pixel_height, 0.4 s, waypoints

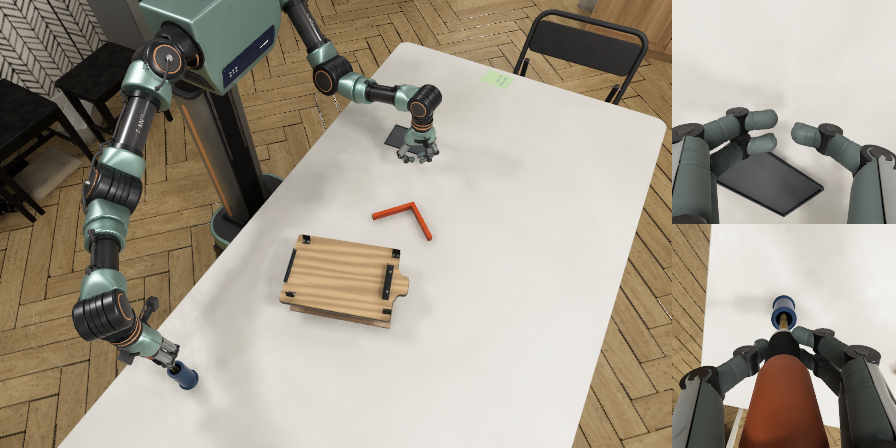R -415 902 284, 1 100 1, 98 0 -20, 18, tips 0 -20 145, 12 15 146, -12 16 146. L 196 1046 928, 0 100 0, -98 0 -18, 11, tips 0 15 130, 12 -13 131, -12 -13 131. Base. Camera 1088, -4 83 56, 100 5 0

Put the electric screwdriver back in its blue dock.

R167362140500500500485t500532483i500476489m500474487 L415160042500500500499t500499500i500500500m500501500 B500500500
